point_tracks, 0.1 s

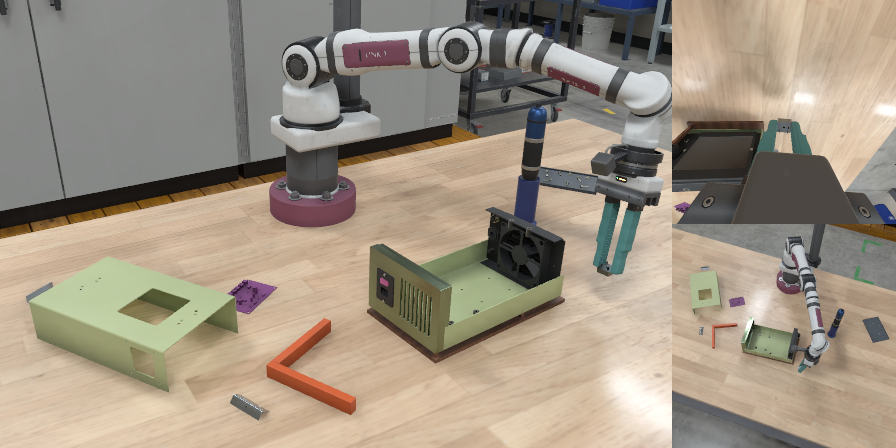R 406 57 1036, -13 95 28, 53 30 -79, 20. Camera 583, 0 -90 -44
0: (627.9, 183.1, 1.003)
1: (597.1, 256.7, 1.052)
2: (619.5, 266.0, 1.021)

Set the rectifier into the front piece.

0: (621.2, 186.6, 0.983)
1: (591.6, 261.1, 1.034)
2: (606.9, 269.5, 1.006)
